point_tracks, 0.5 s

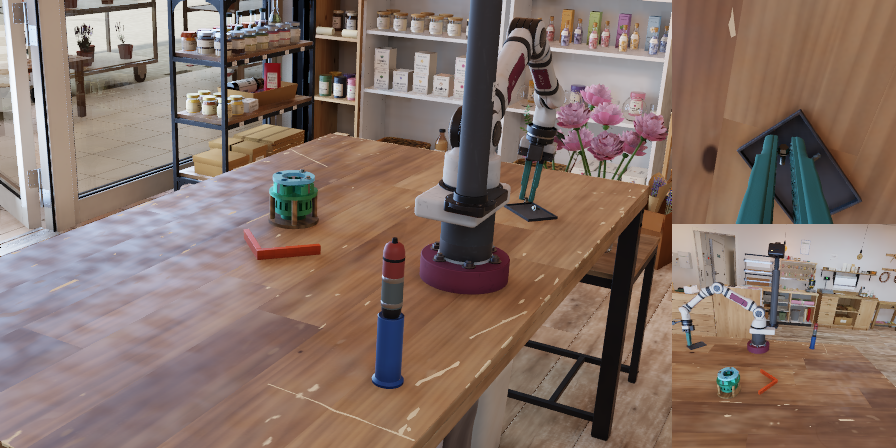R 458 -68 2144, -13 92 36, 92 25 -29, 11. Camera 665, 3 -94 -33
0: (536.9, 146.8, 2.101)
1: (519.9, 193.0, 2.149)
2: (532.6, 196.0, 2.140)

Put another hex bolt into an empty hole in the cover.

0: (524.4, 124.9, 2.085)
1: (506.6, 171.7, 2.131)
2: (514.8, 173.7, 2.129)
